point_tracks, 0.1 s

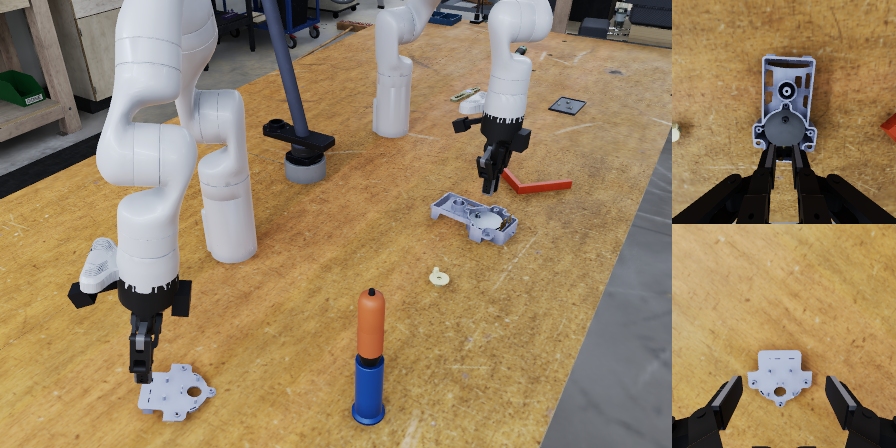R -262 177 813, -17 82 54, -11 -57 82, 85. L 311 -85 1160, -1 85 53, 61 -41 67, 17. Camera 692, -1 -83 -56
0: (147.6, 283.8, 0.748)
1: (141.5, 378.7, 0.770)
2: (153.4, 322.8, 0.856)
10: (500.5, 123.7, 1.097)
11: (494.6, 176.9, 1.173)
12: (486.6, 183.5, 1.148)

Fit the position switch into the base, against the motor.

0: (150.2, 293.4, 0.757)
1: (143.5, 387.6, 0.777)
2: (155.1, 331.9, 0.864)
10: (497.0, 135.2, 1.106)
11: (490.9, 187.8, 1.179)
12: (486.1, 191.7, 1.166)
